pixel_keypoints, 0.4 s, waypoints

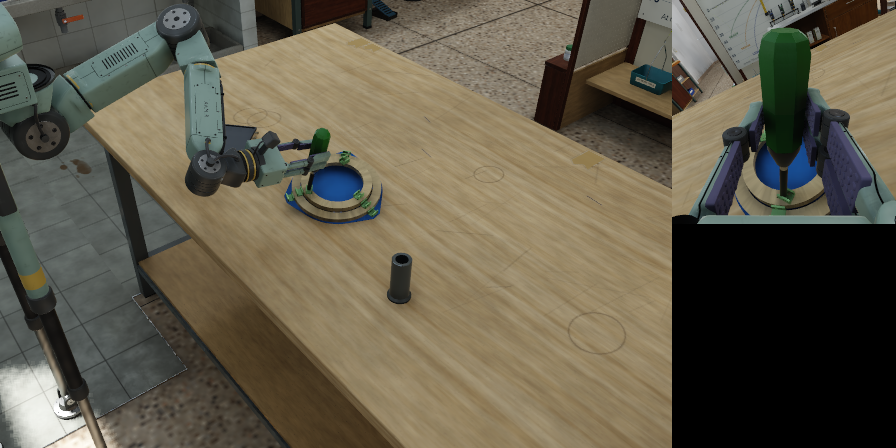R -44 -149 1392, 83 -22 52, 45 81 -38, 33. Base. Camera 927, 0 -78 -62

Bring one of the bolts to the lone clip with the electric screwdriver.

R428405500473380498482402502
